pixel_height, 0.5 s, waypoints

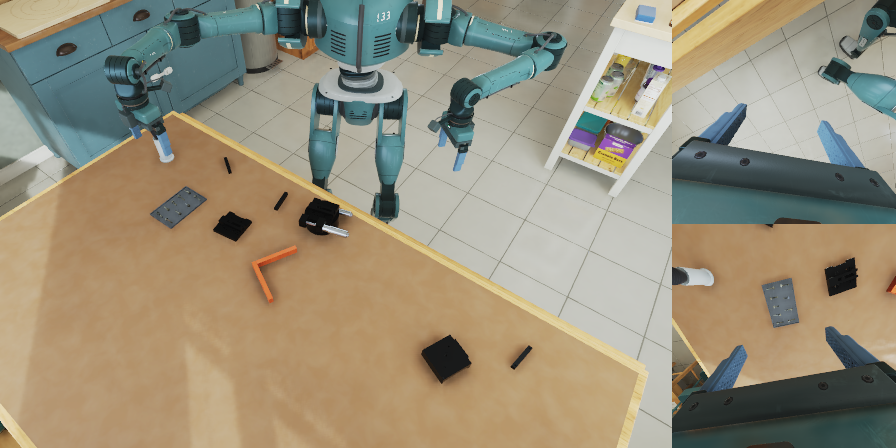R -485 750 898, 0 100 0, 82 0 -57, 110. L 337 855 969, 0 100 0, -24 0 97, 100. Base. Camera 1019, 0 77 64, 100 0 0

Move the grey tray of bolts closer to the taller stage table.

R172191069501501499500 L449154163
